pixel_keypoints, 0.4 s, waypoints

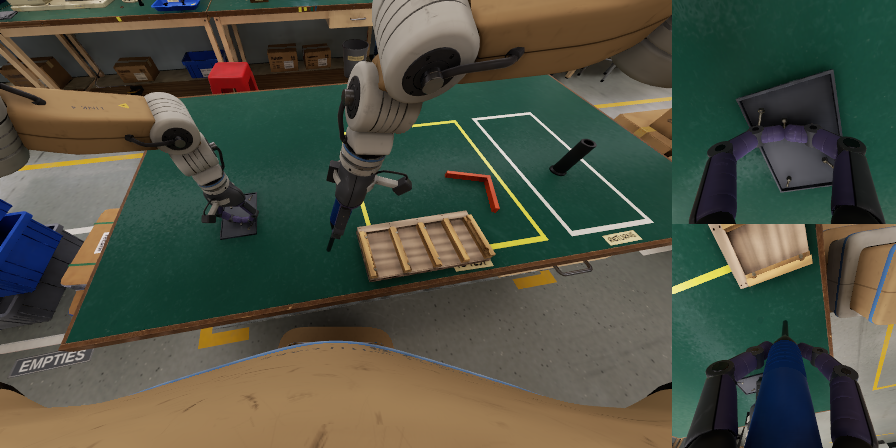R 5 -6 437, -19 55 81, -17 80 -58, 24, tips 0 -20 146, 0 21 147. L -259 -6 628, 6 55 83, -99 -3 10, 0, tips 0 8 129, 0 -6 129. Base. Head 0 57. Camera 528, 0 -54 -84

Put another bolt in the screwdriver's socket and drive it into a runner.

R517427496503485488501502508t500527487i500461478 L387450478402492482409493484t500498499i500504498
